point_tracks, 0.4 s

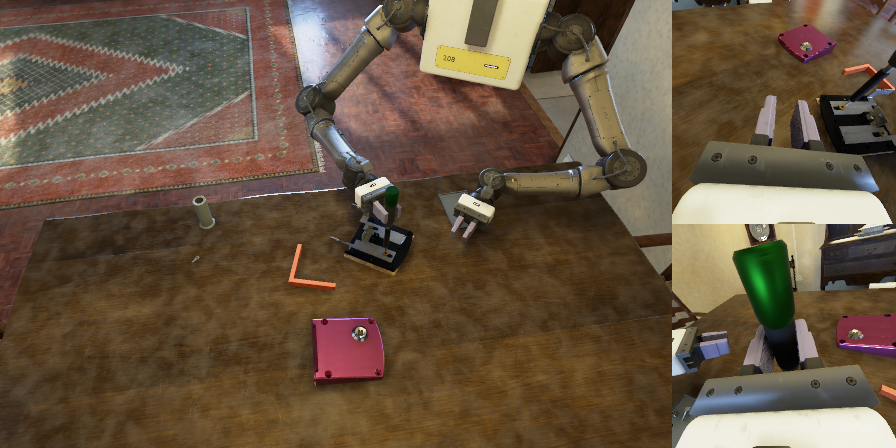R 140 -28 1170, 48 66 -58, -88 38 -30, 29. L 335 27 1220, -56 78 -26, -81 -45 38, 22. Base. Camera 1095, -1 -63 -77
0: (365.1, 183.8, 1.239)
1: (397.2, 208.5, 1.178)
2: (381.3, 215.6, 1.163)
10: (480.5, 198.6, 1.251)
11: (452.2, 229.3, 1.228)
12: (466.2, 236.4, 1.212)
base: (0.000, 0.000, 0.000)

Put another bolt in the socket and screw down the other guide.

0: (364.6, 184.5, 1.242)
1: (394.7, 210.2, 1.178)
2: (382.4, 215.6, 1.167)
10: (480.6, 198.6, 1.250)
11: (452.2, 229.4, 1.227)
12: (466.3, 236.5, 1.211)
